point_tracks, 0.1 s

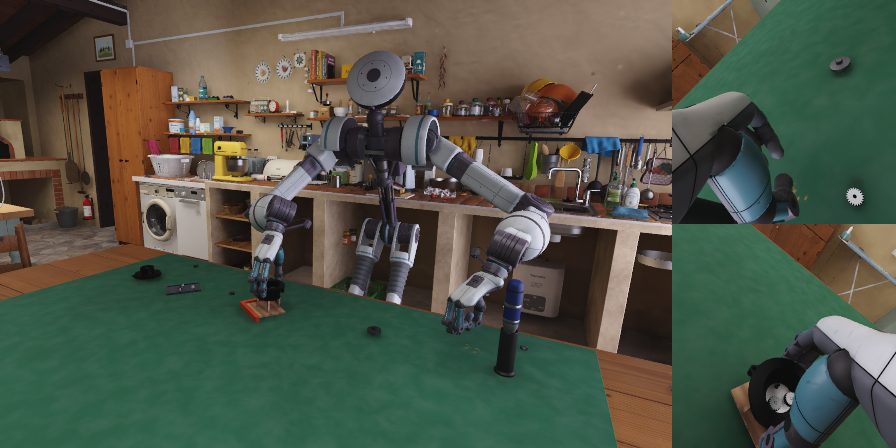R -210 194 1223, -3 98 21, -37 19 -91, 86, tips 22 4 153, 34 113 154, 8 109 155. L 335 287 1028, -2 98 21, 86 -9 51, 11, tips 24 -36 133, 26 -81 136, 8 -54 93. Base. Camera 531, 2 -98 -21
0: (267.8, 247.7, 1.198)
1: (276.7, 279.1, 1.272)
2: (259.0, 290.2, 1.175)
3: (0.022, 0.004, 0.153)
4: (0.034, 0.113, 0.154)
5: (0.008, 0.109, 0.155)
10: (466.0, 288.9, 1.002)
11: (465.8, 330.2, 1.036)
12: (457.6, 333.0, 1.020)
13: (0.024, -0.036, 0.133)
14: (0.026, -0.081, 0.136)
15: (0.008, -0.054, 0.093)
base: (0.000, 0.000, 0.000)

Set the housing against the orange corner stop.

0: (268.1, 247.6, 1.199)
1: (275.8, 279.7, 1.266)
2: (260.6, 289.3, 1.182)
3: (0.022, 0.011, 0.154)
4: (0.033, 0.109, 0.155)
5: (0.008, 0.107, 0.155)
10: (466.0, 288.8, 1.003)
11: (465.8, 330.1, 1.036)
12: (457.6, 332.8, 1.020)
13: (0.024, -0.036, 0.134)
